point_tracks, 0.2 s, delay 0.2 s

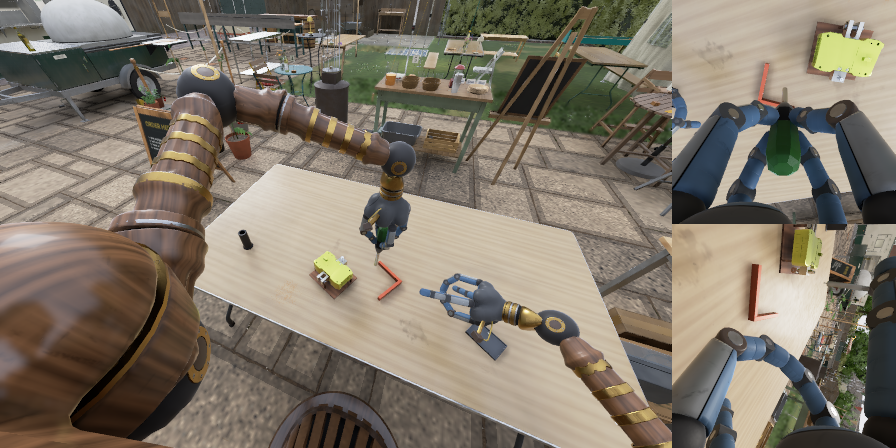R 353 223 767, -66 -11 74, 19 -98 2, 0, tips 0 -5 161, 128 0 172, 0 5 161, -129 0 171. L 147 47 735, 1 71 71, -99 9 -9, 25, tips 0 22 178, 22 0 179, 0 -23 178, -22 0 178. Base. Head 23 46. Camera 1638, 0 -70 -72
0: (479.7, 302.1, 0.678)
1: (438.9, 291.8, 0.767)
2: (440.0, 286.0, 0.767)
3: (0.000, -0.005, 0.161)
4: (0.128, 0.000, 0.172)
5: (0.000, 0.005, 0.161)
6: (-0.129, 0.000, 0.171)
10: (386.1, 210.0, 0.650)
11: (373.7, 238.3, 0.733)
12: (387.2, 236.9, 0.737)
13: (0.000, 0.022, 0.178)
14: (0.022, 0.000, 0.179)
15: (0.000, -0.023, 0.178)
16: (-0.022, 0.000, 0.178)
base: (0.000, 0.000, 0.000)
head: (0.394, 0.799)

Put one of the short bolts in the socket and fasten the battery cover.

0: (492.6, 294.4, 0.651)
1: (456.2, 296.6, 0.753)
2: (453.3, 291.3, 0.754)
3: (0.000, -0.002, 0.157)
4: (0.139, 0.000, 0.164)
5: (0.000, -0.002, 0.153)
6: (-0.138, 0.000, 0.165)
10: (357.0, 205.0, 0.699)
11: (351.4, 232.9, 0.780)
12: (358.6, 229.6, 0.790)
13: (0.002, -0.004, 0.161)
14: (-0.017, 0.001, 0.152)
15: (-0.001, 0.015, 0.152)
16: (0.017, 0.000, 0.150)
head: (0.392, 0.799)
